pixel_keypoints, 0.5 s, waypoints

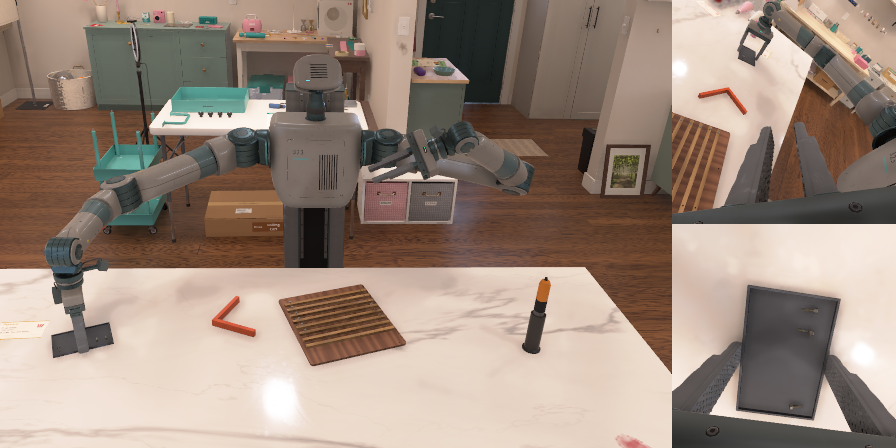R -675 298 1586, -2 89 45, 43 42 -80, 96. L 108 -139 1664, -92 37 15, -31 -90 31, 24. Base. Camera 1775, 3 -89 -45

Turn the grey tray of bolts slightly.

R239610500245649497249683502 L578399500535414500540434500 B500500500
